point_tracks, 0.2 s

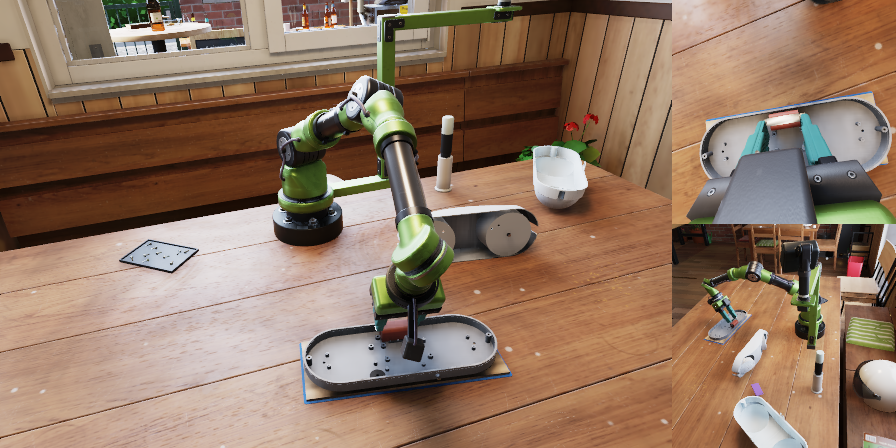R 97 151 732, -3 52 85, 99 -10 9, 47. Camera 556, -5 -87 -49
0: (407.9, 287.5, 0.630)
1: (375.2, 319.9, 0.729)
2: (416.1, 314.9, 0.735)

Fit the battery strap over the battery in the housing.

0: (407.8, 289.8, 0.631)
1: (376.0, 321.6, 0.731)
2: (415.3, 316.8, 0.737)
